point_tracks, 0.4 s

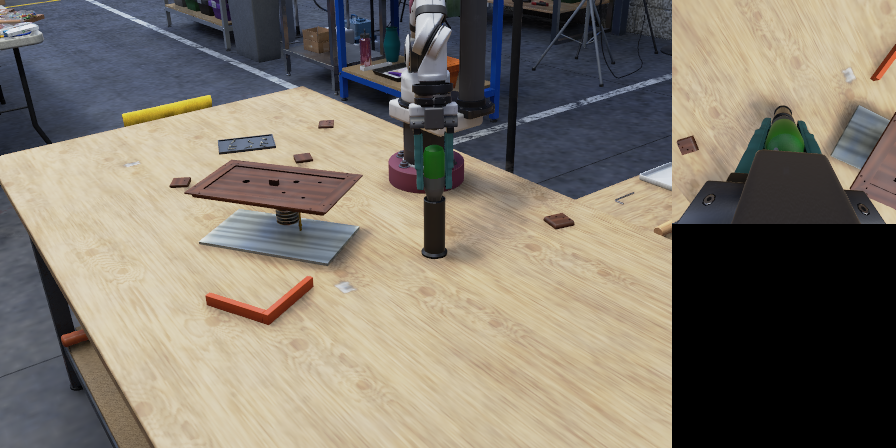R 174 -74 1287, 5 97 25, -100 3 8, 37. Camera 667, -6 -89 -45
0: (432.1, 113.0, 1.257)
1: (449.6, 180.6, 1.284)
2: (417.0, 181.7, 1.289)

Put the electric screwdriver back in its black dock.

0: (431.4, 114.0, 1.257)
1: (455.1, 181.5, 1.284)
2: (409.4, 182.8, 1.291)
